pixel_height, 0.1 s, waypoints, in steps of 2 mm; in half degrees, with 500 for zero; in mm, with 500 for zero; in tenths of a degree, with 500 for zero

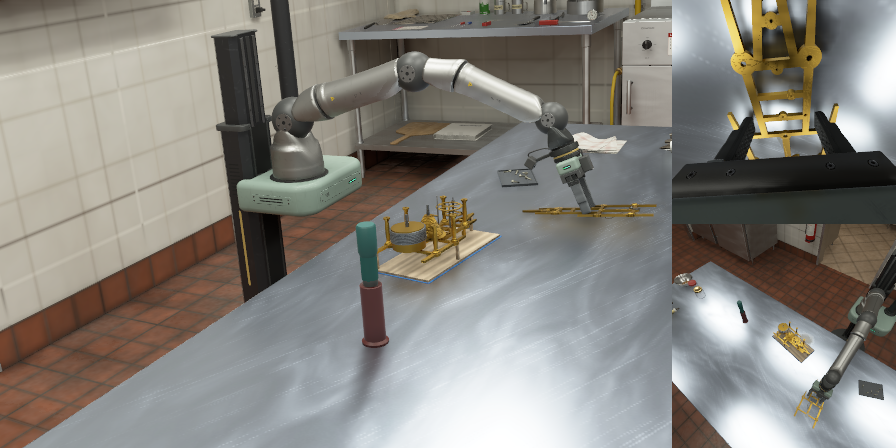R 536 659 1923, 31 91 -26, 38 14 92, 72. Base. Camera 1443, -3 32 95, 100 9 0

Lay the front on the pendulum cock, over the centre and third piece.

R587205392500499500500 B500500500
